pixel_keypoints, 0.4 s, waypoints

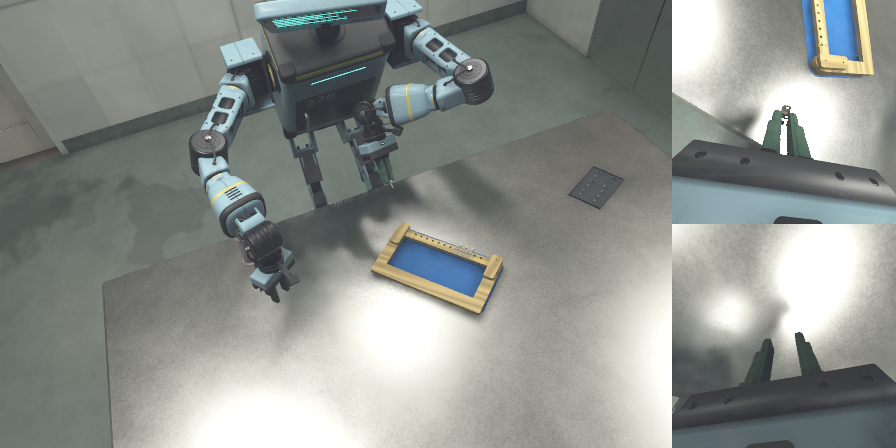R -143 175 1355, 11 66 74, -54 67 -52, 31. L 156 -137 1596, 31 93 22, -75 38 -54, 9. Base. Camera 1197, -12 -65 -75

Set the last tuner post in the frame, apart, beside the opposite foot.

R434558500 L539374500548432502553429498 B497474500
